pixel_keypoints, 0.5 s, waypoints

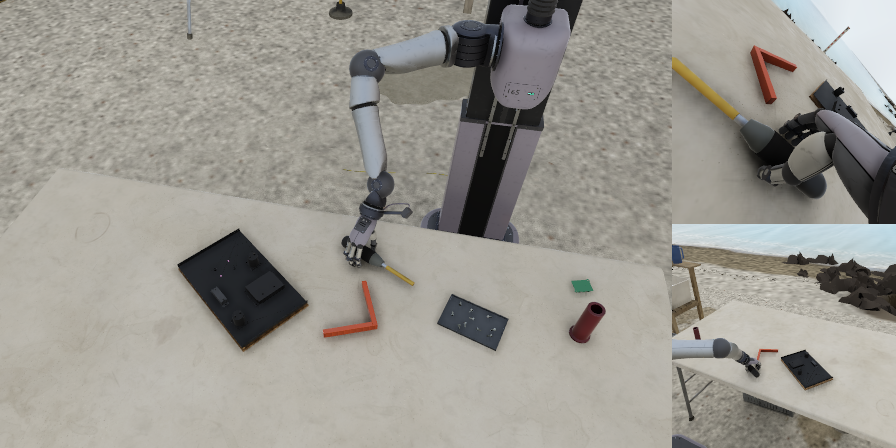R 78 86 1391, 11 71 69, -66 57 -49, 53, tips 12 7 104, 18 71 105, 3 75 106, -10 72 102. Base. Camera 1125, -1 -65 -76

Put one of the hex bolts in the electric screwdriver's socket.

R532483464540515473519543471t500496500i500504500m500502499r500505500 B500500500
